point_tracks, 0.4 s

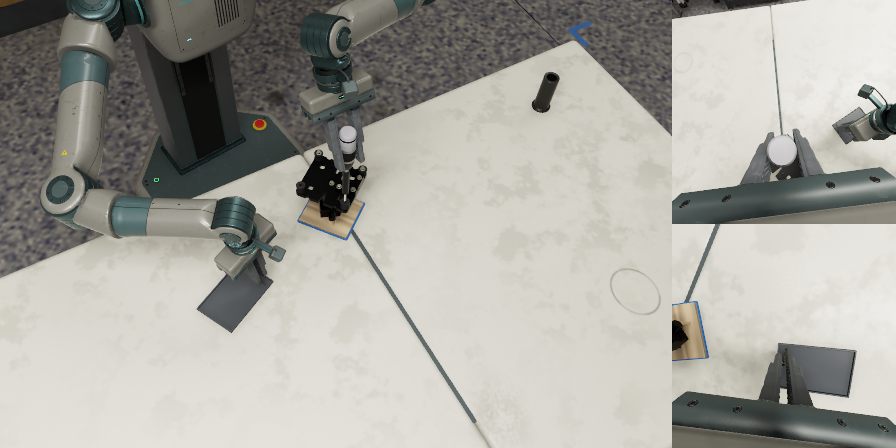R -169 107 1495, 7 44 89, -62 72 -31, 10. L 26 -125 1335, 16 75 65, -86 43 -28, 33. Base. Camera 2128, 1 -53 -85
0: (246.8, 249.9, 1.387)
1: (261.4, 267.6, 1.499)
2: (252.4, 277.8, 1.490)
10: (338.3, 105.0, 1.257)
11: (336.5, 163.8, 1.328)
12: (359.9, 152.8, 1.342)
base: (0.000, 0.000, 0.000)

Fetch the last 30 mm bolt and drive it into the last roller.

0: (246.8, 249.8, 1.387)
1: (261.4, 267.5, 1.499)
2: (252.3, 277.8, 1.490)
10: (338.3, 109.5, 1.267)
11: (339.9, 166.1, 1.339)
12: (356.5, 158.3, 1.350)
